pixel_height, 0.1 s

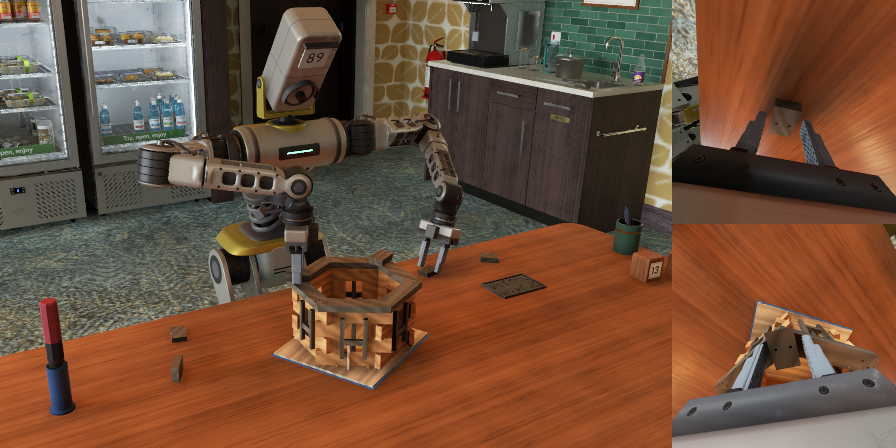R -76 649 1465, 0 100 1, 3 -1 100, 50. L 274 801 1868, -24 94 -25, 72 0 -69, 48. Base. Camera 827, 0 34 94, 100 -1 0

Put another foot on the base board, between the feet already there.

R297269183 L428267019500500499498
